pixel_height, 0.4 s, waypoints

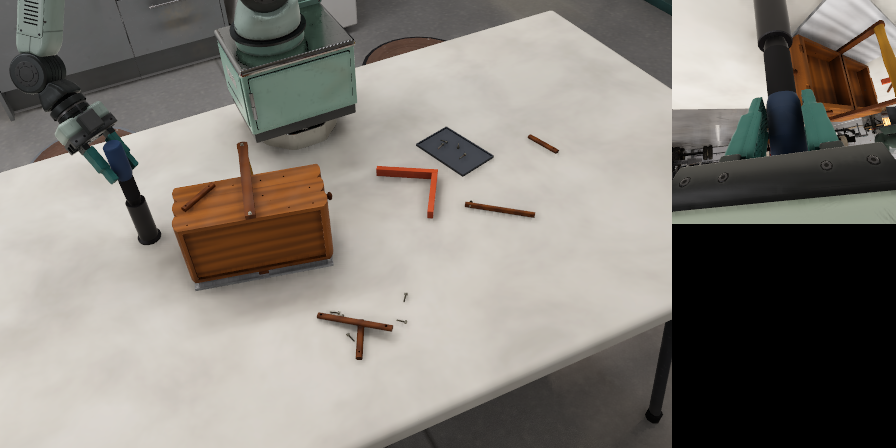R -460 740 920, 55 72 -42, 60 0 80, 37. Camera 920, -5 70 71, 100 8 0

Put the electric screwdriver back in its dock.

R120168180500500500519
